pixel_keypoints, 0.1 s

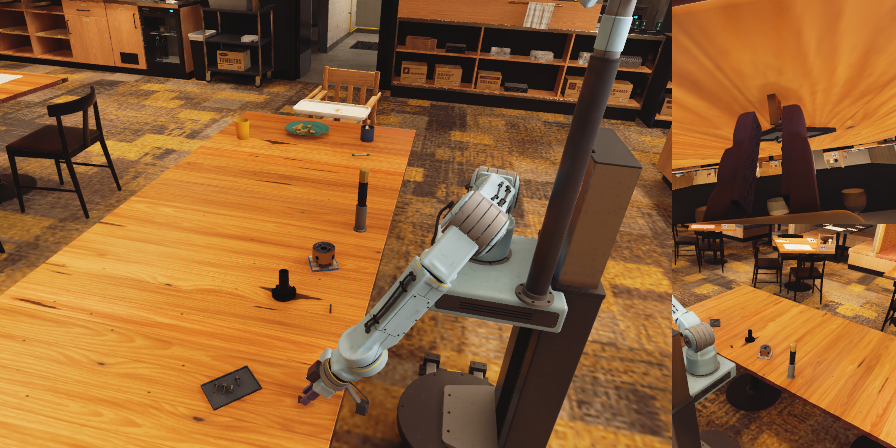R -63 374 1074, -60 65 46, -14 48 -86, 16. Base. Camera 881, 4 -87 -49

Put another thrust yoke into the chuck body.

R503715503471749503467768503
